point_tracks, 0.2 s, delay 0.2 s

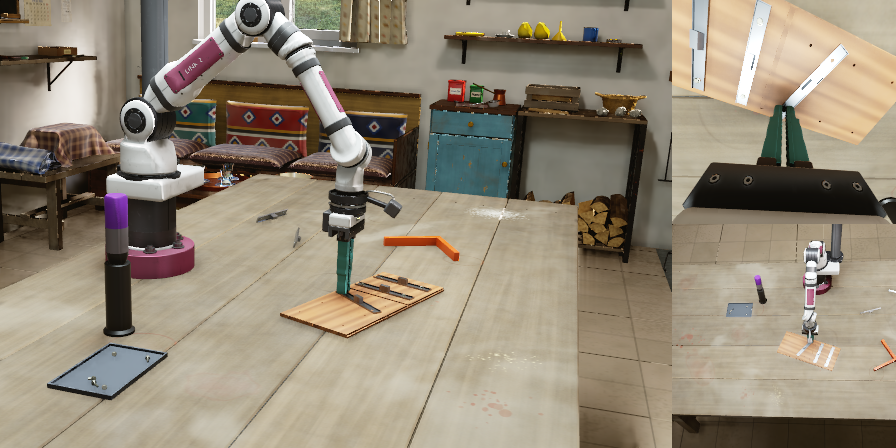R 13 110 1423, -5 97 25, -36 22 -91, 5. Camera 1242, 4 -97 -25
0: (346.2, 219.9, 1.393)
1: (345.0, 282.8, 1.434)
2: (340.1, 286.8, 1.412)

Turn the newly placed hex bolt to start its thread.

0: (346.2, 219.7, 1.392)
1: (344.5, 283.0, 1.432)
2: (340.5, 286.2, 1.414)
